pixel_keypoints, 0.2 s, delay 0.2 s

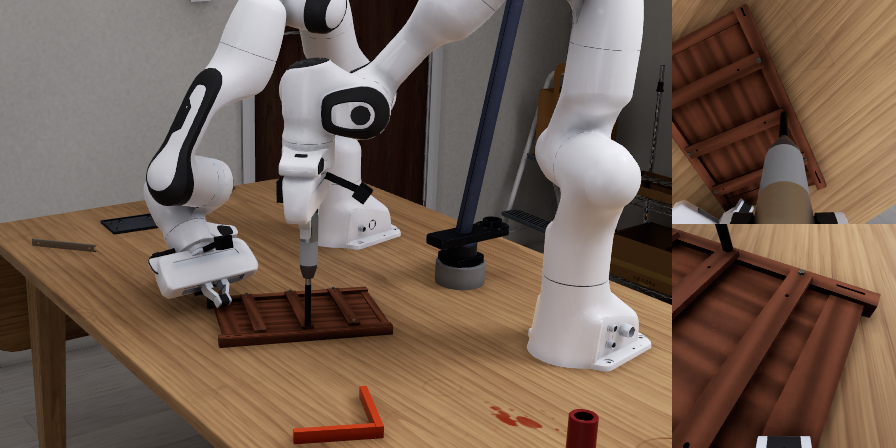R -211 139 1981, 48 79 -38, -77 18 -61, 0. L -47 5 1827, -1 95 31, -19 30 -94, 32. Camera 774, 2 -95 -31

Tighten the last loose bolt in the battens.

R359538501391614502382618502 L472388497471492505473487489
